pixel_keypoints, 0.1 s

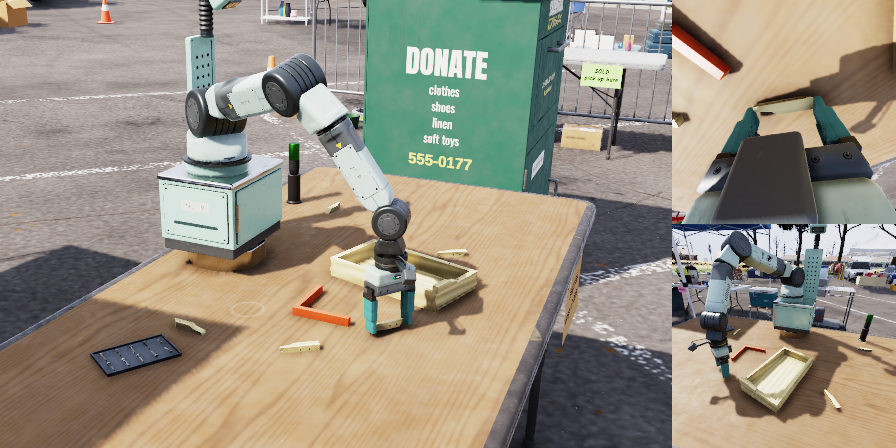R 110 202 1655, 0 95 31, 86 -15 49, 78. Camera 770, 2 -94 -34

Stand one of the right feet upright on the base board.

R551560511535649502574640492
